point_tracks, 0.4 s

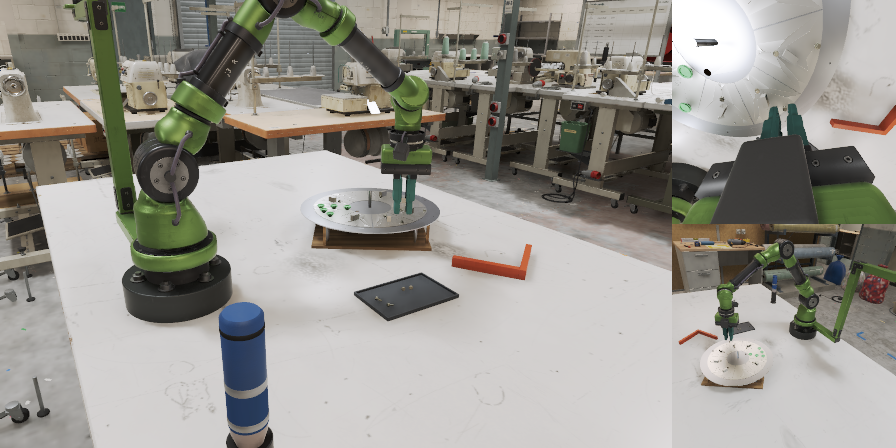R 135 -35 988, -1 93 36, 100 3 -5, 13. Camera 401, 1 -94 -35
0: (405.3, 146.9, 0.945)
1: (393.6, 205.5, 0.989)
2: (410.0, 205.9, 0.987)

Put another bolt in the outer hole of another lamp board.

0: (405.5, 145.3, 0.894)
1: (392.0, 206.2, 0.942)
2: (410.7, 208.2, 0.933)
